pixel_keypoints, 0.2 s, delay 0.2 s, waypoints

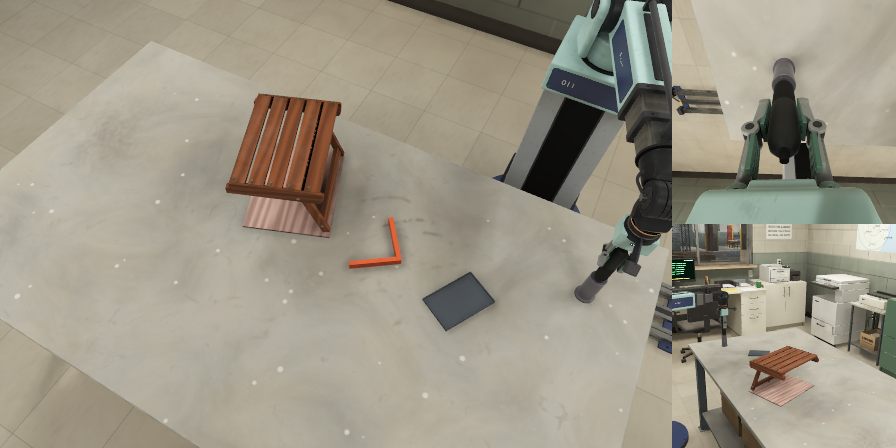R 609 83 1167, 0 55 83, -92 -33 22, 30. Base. Camera 1177, 0 -55 -83

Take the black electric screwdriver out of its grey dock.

R809493466792544470773535468 B500499500
